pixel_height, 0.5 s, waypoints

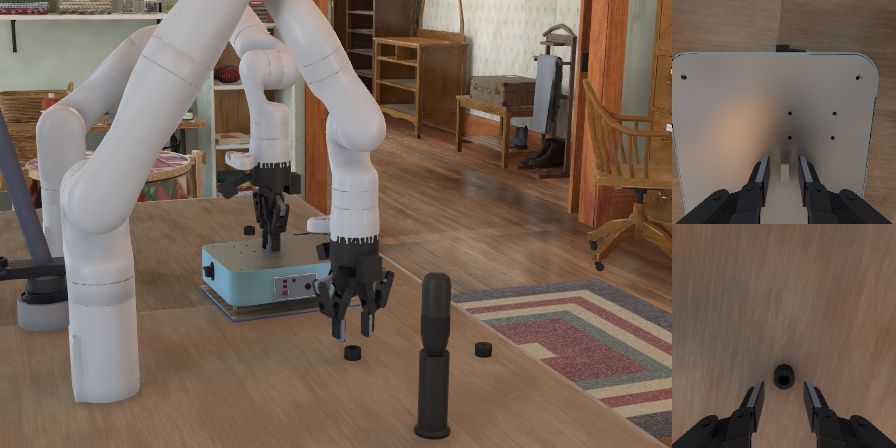R 30 509 1439, 0 100 0, 86 0 52, 42. L -118 454 1756, 0 100 0, -40 0 92, 30. Camera 565, 0 24 97, 100 -1 0

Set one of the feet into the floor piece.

R352339030500500500500 L270237111
